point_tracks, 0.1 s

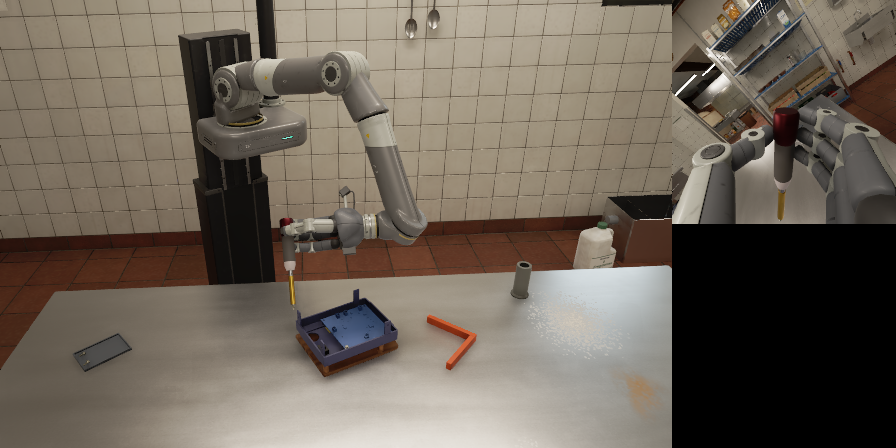R -108 21 1307, -100 8 -2, 0 21 98, 27, tips 0 -24 175, 30 26 178, 0 26 178, -30 24 177. Base. Camera 883, -2 -88 -47
0: (339.8, 227.7, 1.310)
1: (289.4, 229.7, 1.284)
2: (290.9, 233.5, 1.330)
3: (0.000, -0.024, 0.175)
4: (0.030, 0.026, 0.178)
5: (0.000, 0.026, 0.178)
6: (-0.030, 0.024, 0.177)
base: (0.000, 0.000, 0.000)

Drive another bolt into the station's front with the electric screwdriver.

0: (352.1, 222.2, 1.329)
1: (305.5, 226.7, 1.283)
2: (303.0, 228.1, 1.314)
3: (0.000, 0.003, 0.162)
4: (0.030, 0.011, 0.173)
5: (0.000, 0.010, 0.173)
6: (-0.030, 0.008, 0.172)
